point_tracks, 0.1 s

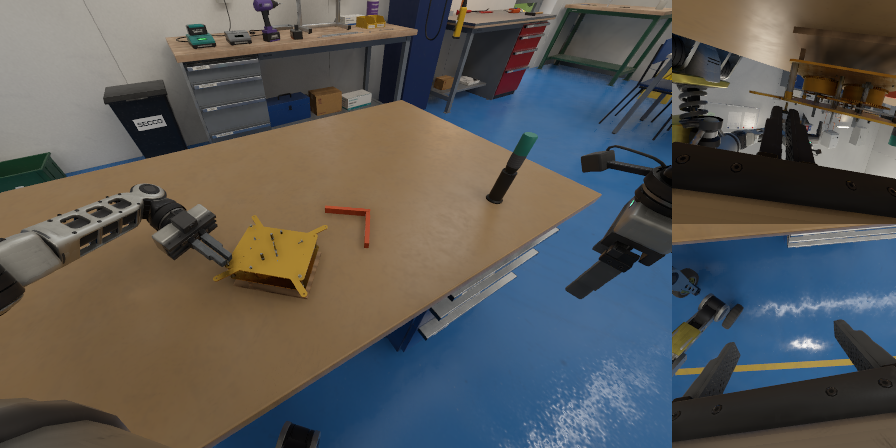R 382 63 374, 0 70 71, 78 -45 44, 108. L -231 69 514, 82 56 -11, 50 -61 61, 6. Base. Head 14 45. Camera 504, 0 -71 -71
0: (668.1, 204.3, 0.289)
1: (577.0, 289.7, 0.346)
2: (605.2, 244.6, 0.402)
10: (177.9, 223.6, 0.528)
11: (226.9, 252.2, 0.522)
12: (216.9, 261.1, 0.506)
base: (0.000, 0.000, 0.000)
head: (0.239, 0.786)

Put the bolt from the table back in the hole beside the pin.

10: (178.8, 224.9, 0.529)
11: (226.6, 254.4, 0.522)
12: (218.9, 261.3, 0.510)
